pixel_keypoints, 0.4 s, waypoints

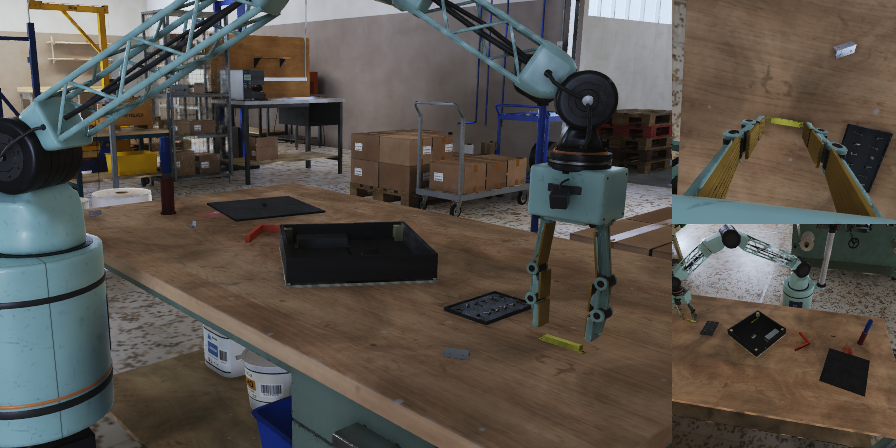R 364 148 1050, 0 98 21, -69 -16 71, 74. Base. Camera 419, 0 -98 -22

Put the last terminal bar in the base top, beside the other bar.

R733543505754665504701640506 B500499500
